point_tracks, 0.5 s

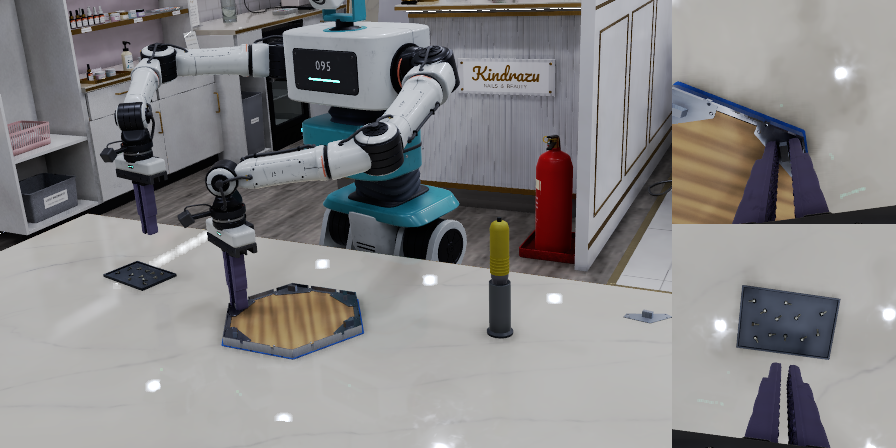R -425 9 1907, 7 94 33, -75 -17 64, 8. L -195 155 1680, 7 94 33, -54 -24 81, 14. Base. Camera 721, -7 -94 -34
0: (140.9, 176.6, 1.868)
1: (152.5, 228.1, 1.898)
2: (145.1, 225.9, 1.916)
10: (231.1, 244.7, 1.640)
11: (234.2, 297.7, 1.694)
12: (241.7, 303.0, 1.667)
base: (0.000, 0.000, 0.000)

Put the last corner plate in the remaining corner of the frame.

0: (140.9, 176.6, 1.868)
1: (152.7, 228.1, 1.898)
2: (145.0, 225.9, 1.917)
10: (231.7, 239.3, 1.636)
11: (234.8, 292.5, 1.689)
12: (242.4, 297.7, 1.662)
